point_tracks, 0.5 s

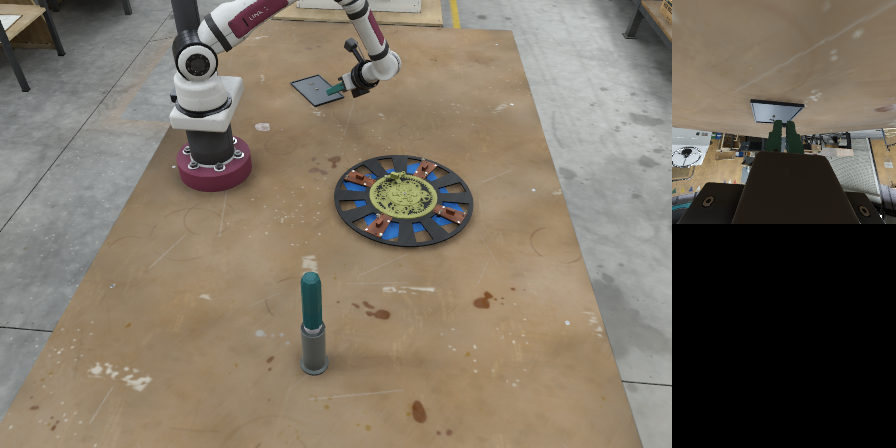R -8 -359 1462, -51 3 86, -79 39 -48, 6. Camera 1563, 0 -72 -69
0: (356.3, 78.2, 1.359)
1: (335.7, 88.3, 1.468)
2: (328.1, 90.9, 1.456)

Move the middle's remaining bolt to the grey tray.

0: (350.1, 86.8, 1.415)
1: (329.2, 90.0, 1.521)
2: (322.1, 92.9, 1.509)
